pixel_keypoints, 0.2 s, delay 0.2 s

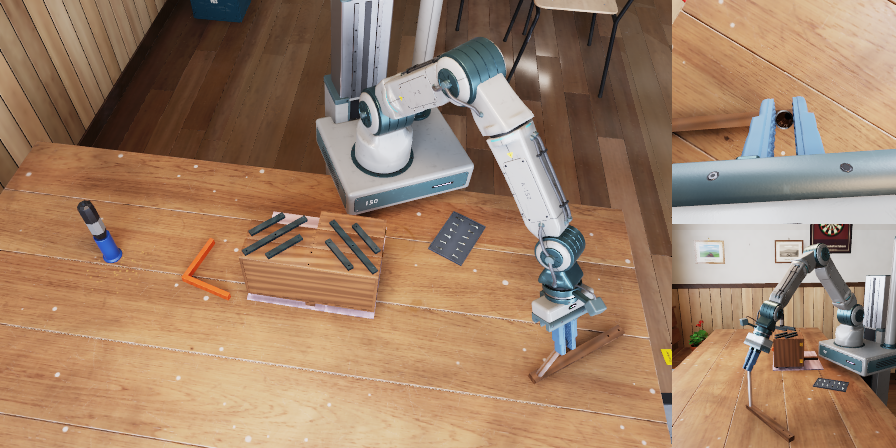R 452 238 1082, 22 88 43, -89 36 -28, 15. Base. Camera 1937, 0 -60 -80

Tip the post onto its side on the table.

R728584507732658503721664506 B500500500
